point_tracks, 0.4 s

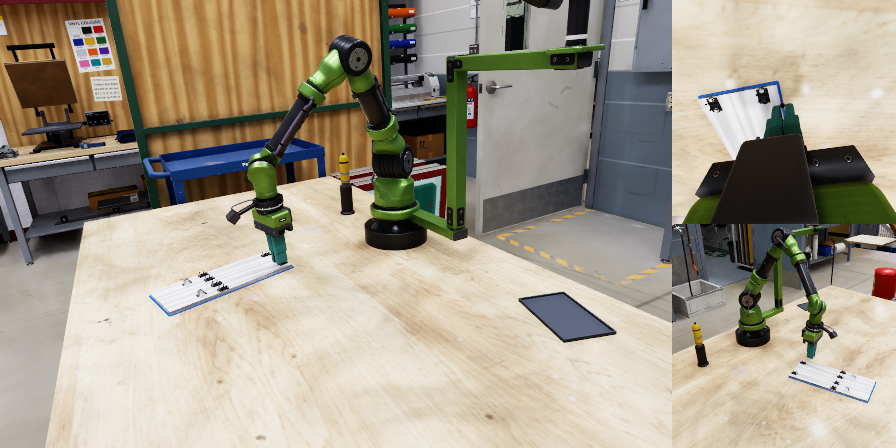R -136 79 1103, 13 92 38, 63 22 -74, 6. Camera 473, -8 -94 -33
0: (269.2, 209.5, 1.058)
1: (275.5, 254.4, 1.113)
2: (281.4, 257.4, 1.094)

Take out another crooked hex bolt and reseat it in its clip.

0: (263.3, 208.9, 1.079)
1: (270.5, 253.2, 1.132)
2: (274.8, 255.5, 1.117)
